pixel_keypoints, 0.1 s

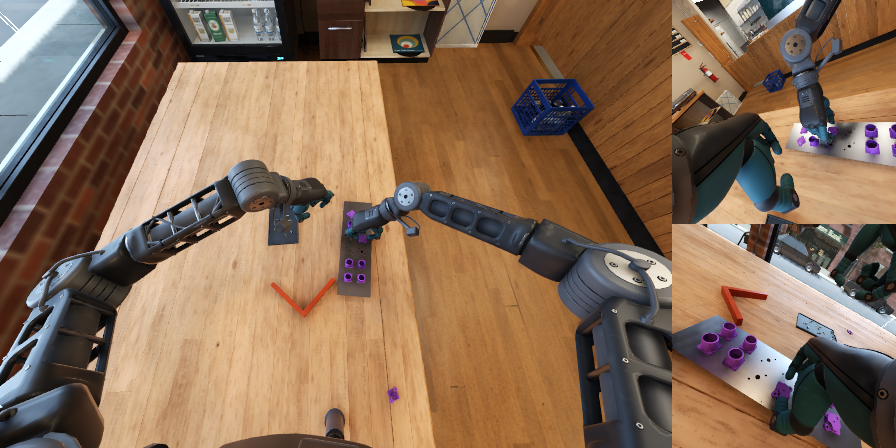R 84 46 722, -1 53 85, -100 -3 1, 16, tips 17 25 107, 17 69 108, 6 44 70, -10 41 62. L -57 -33 615, 0 42 91, -79 56 -26, 18, tips 17 -23 107, 17 -71 107, 7 -43 74, -10 -40 66. Base. Head 7 65. Camera 686, 0 -42 -91

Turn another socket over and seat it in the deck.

R531480474533514478519514478t500499500i500502500m500500503r500500503 L473442500471487498485474502t500500500m500499499r500500500 B500500500
